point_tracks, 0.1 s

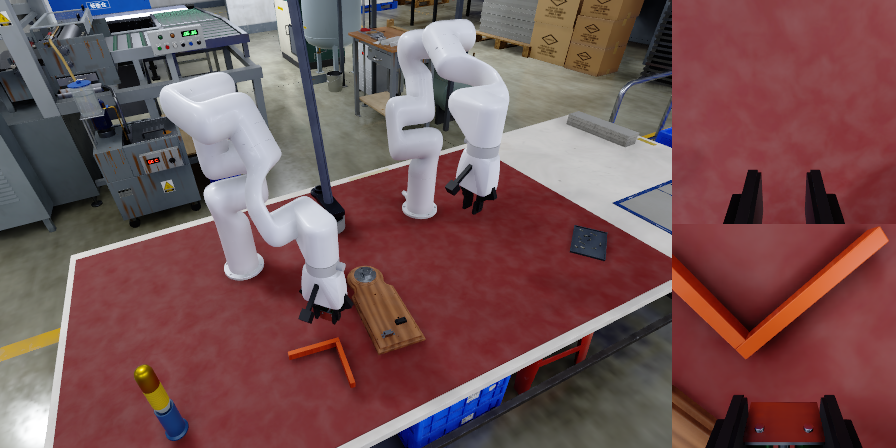R -22 215 984, 5 80 60, -91 -21 36, 40. L 368 -58 1072, 6 80 60, -56 -47 68, 25. Camera 858, -6 -80 -60
0: (322.7, 275.0, 0.913)
1: (337.0, 313.6, 0.974)
2: (315.2, 306.7, 0.995)
10: (479.3, 161.6, 1.000)
11: (465.6, 197.8, 1.087)
12: (478.7, 205.0, 1.057)

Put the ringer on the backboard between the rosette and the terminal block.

0: (341.1, 265.8, 0.932)
1: (352.6, 302.1, 0.999)
2: (333.5, 299.9, 1.008)
10: (479.3, 161.6, 1.000)
11: (465.6, 197.8, 1.087)
12: (478.8, 205.0, 1.057)
